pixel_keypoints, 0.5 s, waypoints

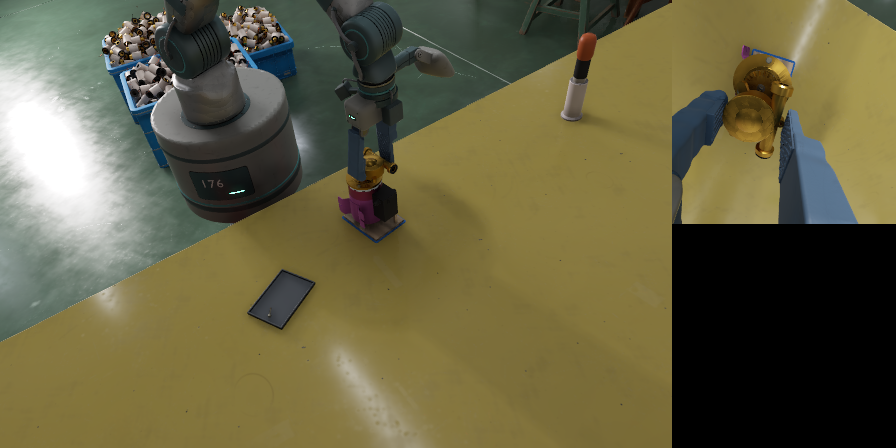R 92 -127 1001, 15 68 72, 76 -54 36, 59. Base. Camera 781, -13 -70 -71

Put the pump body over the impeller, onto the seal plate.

R533322530526414527552388524 B500500500
